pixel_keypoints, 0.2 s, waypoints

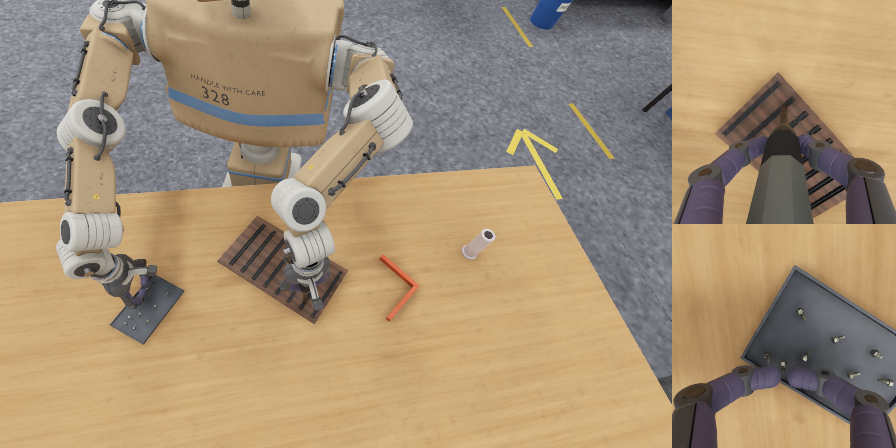R -476 161 843, 0 43 90, 5 90 -43, 5, tips 0 -11 130, 0 11 131. L -68 139 762, -10 46 88, -94 24 -23, 23, tips 0 19 145, 0 -20 146. Base. Camera 1637, 12 -49 -86

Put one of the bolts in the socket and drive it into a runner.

R282573500311585502309604498t500500500i500500500 L470567522463596521475590517t500478490i500534484 B500499500
